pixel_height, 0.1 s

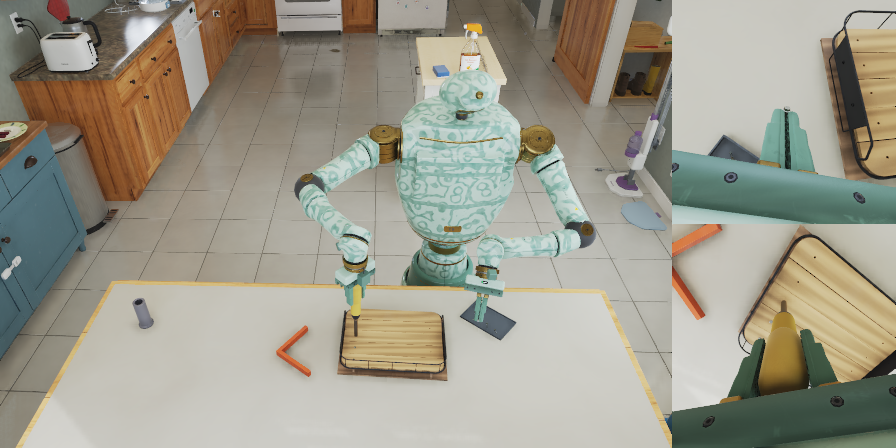R 14 1105 1110, -1 100 -1, 75 1 66, 34. L 381 1214 1119, -22 74 -63, -93 4 36, 2. Base. Camera 1305, -2 60 80, 100 4 0

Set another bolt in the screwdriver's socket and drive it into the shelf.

R355297194501500499466 L474318100459498516501 B500500500
